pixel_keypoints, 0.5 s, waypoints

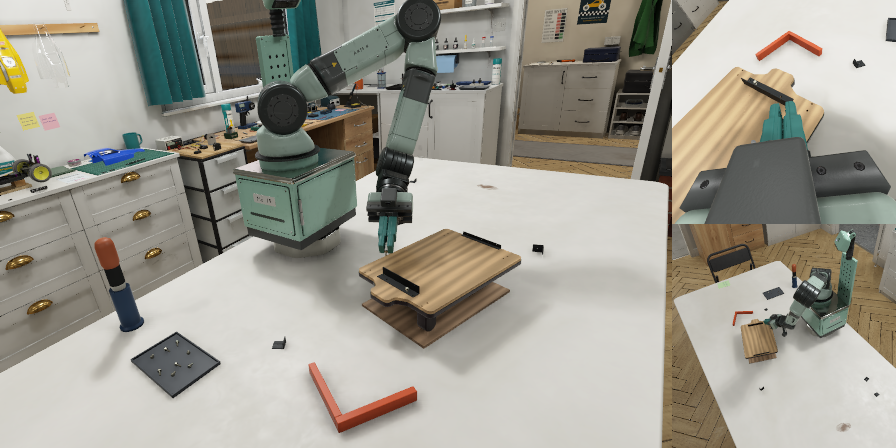R 102 43 829, -16 81 -57, -97 -2 24, 6. Camera 517, -8 -91 -41

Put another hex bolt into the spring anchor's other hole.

R555446434553531478544530478
